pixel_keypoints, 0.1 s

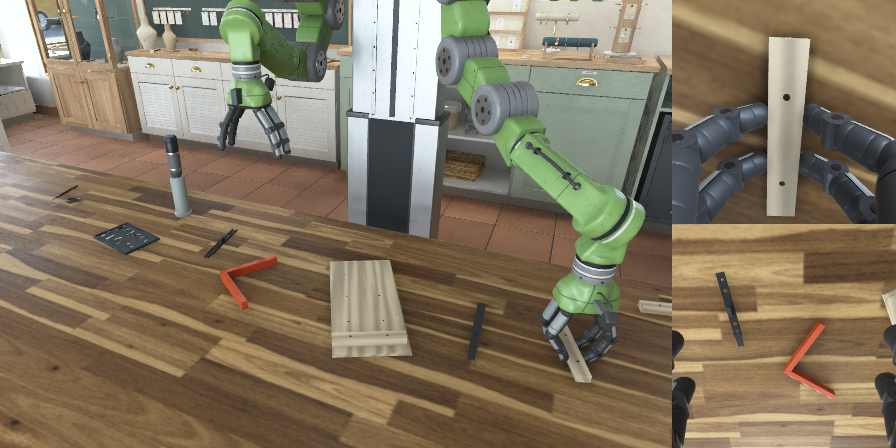R -183 -173 1070, 1 89 46, 90 19 -39, 126, tips 18 -74 147, 18 74 147, -18 74 147, -18 -74 147. L 407 214 829, 1 89 46, -100 -3 9, 19, tips 18 18 146, 18 -17 146, -18 -17 145, -18 17 146. Base. Camera 589, -1 -89 -46

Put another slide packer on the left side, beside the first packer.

R412302500 L749597500727682499740684501t500482493i500524489m500524489r500476489 B500500500
